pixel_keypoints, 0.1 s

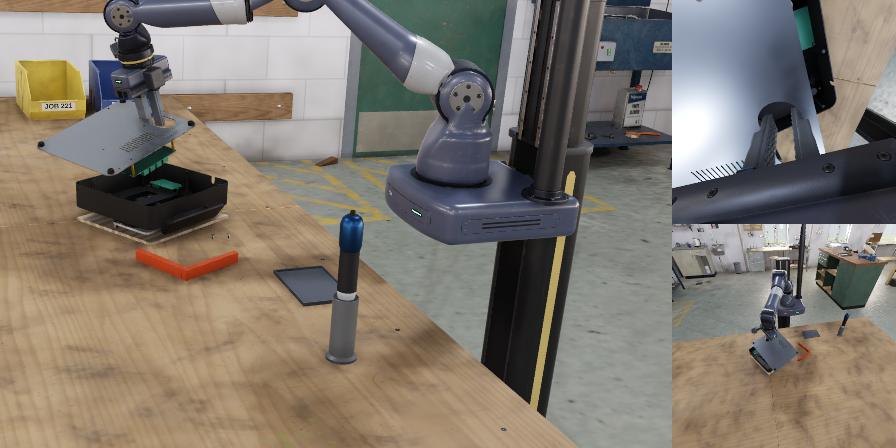R -356 -198 1852, 15 87 47, 58 -46 67, 19. Base. Camera 664, 8 -94 -33

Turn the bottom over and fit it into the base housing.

R305265520307359509327347517 B500500500
